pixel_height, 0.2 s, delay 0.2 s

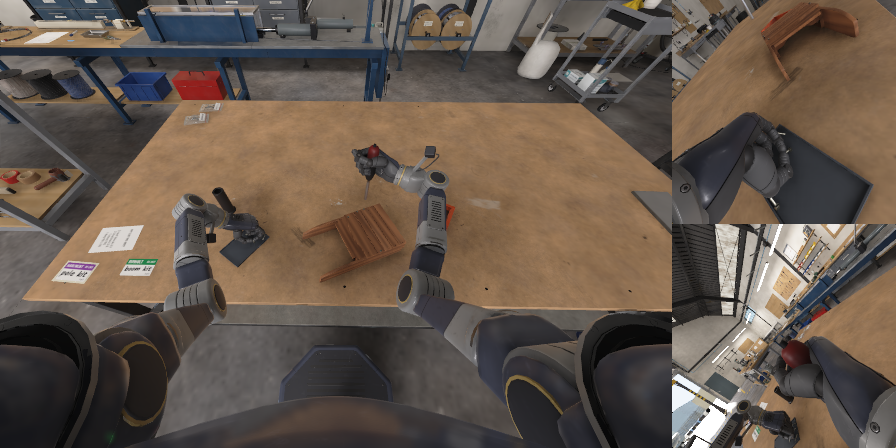R 39 415 499, -97 -3 -23, -23 -8 97, 0, tips 35 65 102, 20 38 68, 5 37 68, -10 32 64, -22 31 61. L -297 701 414, 4 99 -10, -90 0 -44, 0, tips 18 -40 105, 19 -54 106, 7 -45 63, -10 -42 56, -22 -42 51. Base. Head 0 55. Camera 698, 0 82 57, 100 0 0

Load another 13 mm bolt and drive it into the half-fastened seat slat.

R349161284500500499500t499504497i502508488m501506490r500510491l501509487 L252238009500500500500t500496499i500502499m500500500r499499499l500500500 B500500500
